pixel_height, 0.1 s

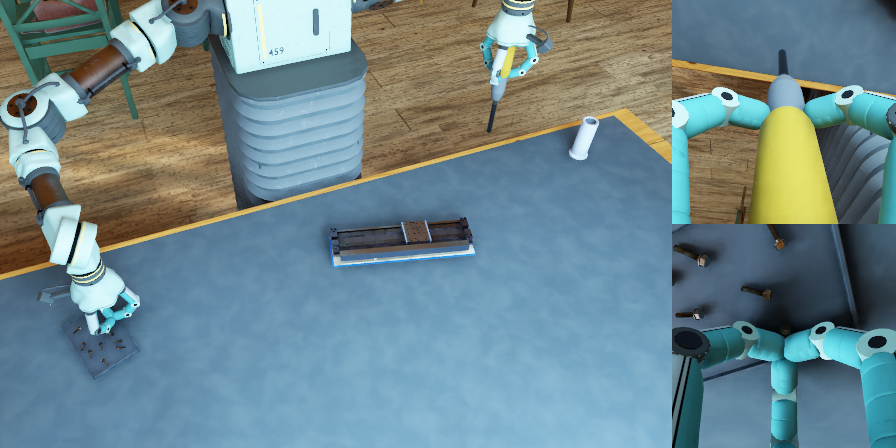R -449 984 649, 1 100 0, 21 0 98, 0, tips 0 -8 133, 6 4 133, -8 5 129. L 345 683 1056, 0 100 0, -49 0 -87, 24, tips 0 23 132, 17 -9 132, -16 -9 132. Base. Camera 986, 0 73 68, 100 0 0

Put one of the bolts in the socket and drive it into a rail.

R112319002500500500499t500504497i495496496m500500501 L499075305500500500486t500485491i479513481m517511487 B500500500
